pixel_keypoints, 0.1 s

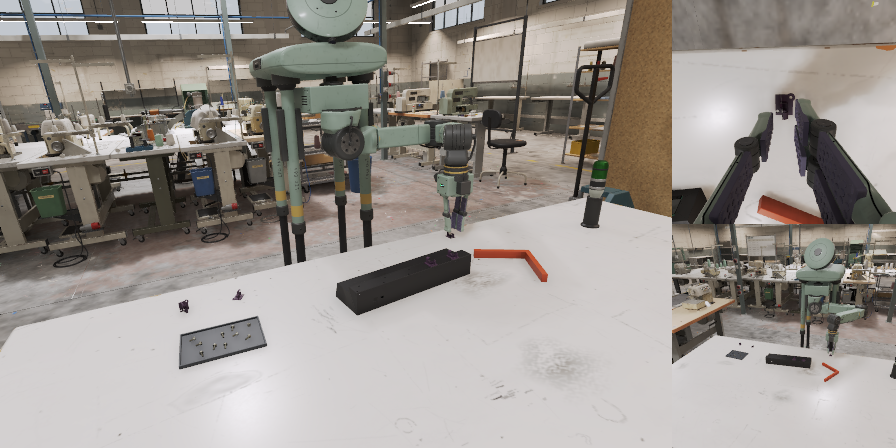R 334 2 1082, 6 94 34, 93 -17 32, 20. Base. Camera 429, -6 -94 -34

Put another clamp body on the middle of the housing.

R616445505
